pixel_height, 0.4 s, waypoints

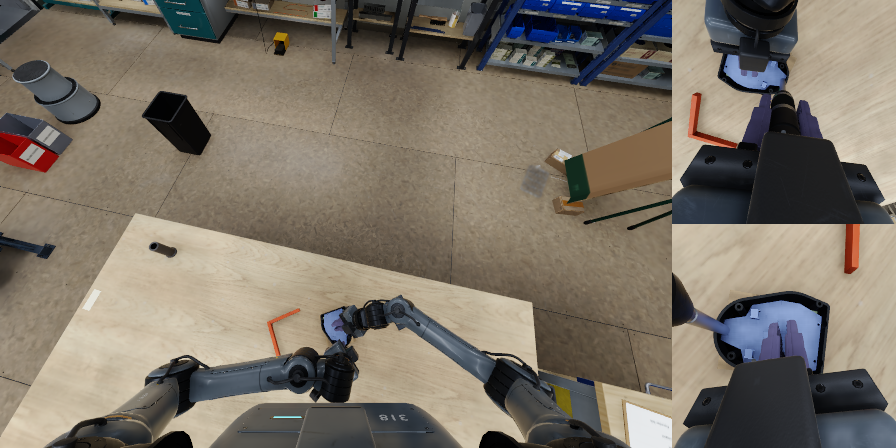R 4 919 -49, -60 78 -17, -56 -26 79, 9. L 26 789 -118, 12 99 10, 56 2 -83, 31. Base. Head 0 69. Camera 970, 0 93 36, 100 0 0

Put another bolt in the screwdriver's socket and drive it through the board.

R336325049500501500501 L344351180501501496469 B500500500 E503500
